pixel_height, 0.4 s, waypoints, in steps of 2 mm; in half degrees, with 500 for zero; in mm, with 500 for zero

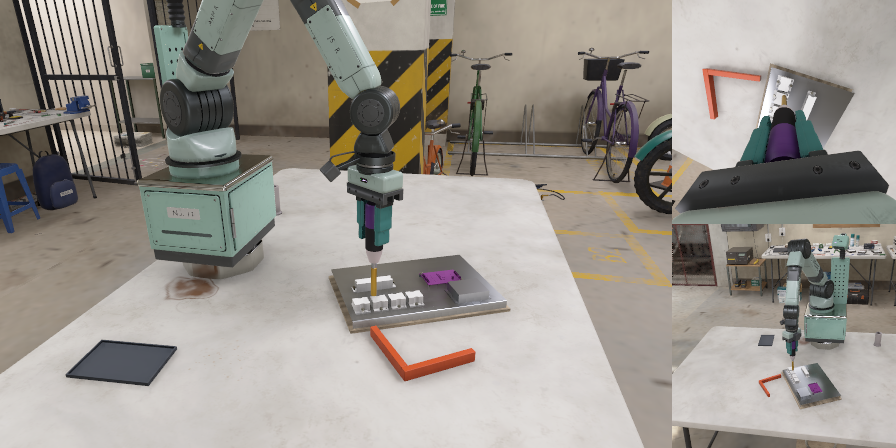R 61 339 786, -1 100 0, -62 0 78, 33. Camera 1271, -1 37 93, 100 2 0

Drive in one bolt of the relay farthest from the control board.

R365238467500500500468
